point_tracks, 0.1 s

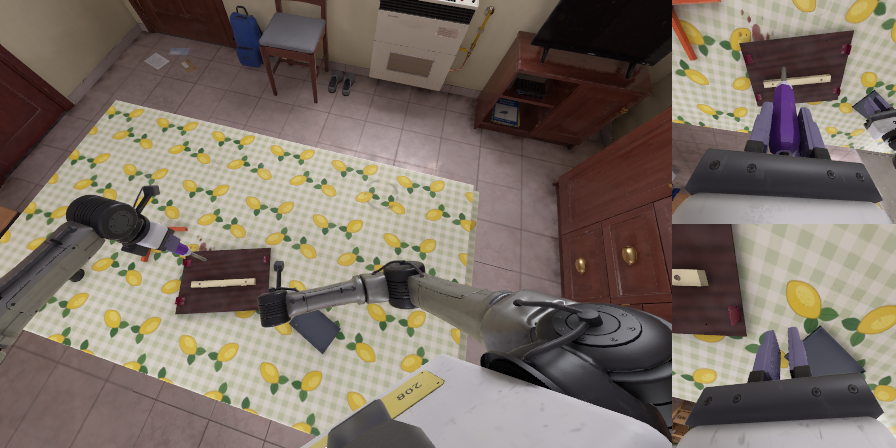R -160 231 752, -7 16 98, 97 -23 10, 14. L -432 48 612, 1 35 94, 97 21 -9, 29. Base. Camera 874, 0 -36 -93
0: (277.3, 303.2, 0.634)
1: (278.6, 298.2, 0.751)
2: (289.2, 295.4, 0.754)
10: (126.4, 225.8, 0.499)
11: (174.0, 243.9, 0.609)
12: (156.6, 239.7, 0.614)
base: (0.000, 0.000, 0.000)

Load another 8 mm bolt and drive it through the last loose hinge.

0: (277.6, 303.7, 0.635)
1: (280.3, 304.0, 0.748)
2: (291.1, 303.2, 0.749)
10: (108.8, 224.8, 0.510)
11: (153.5, 241.4, 0.621)
12: (146.5, 239.7, 0.623)
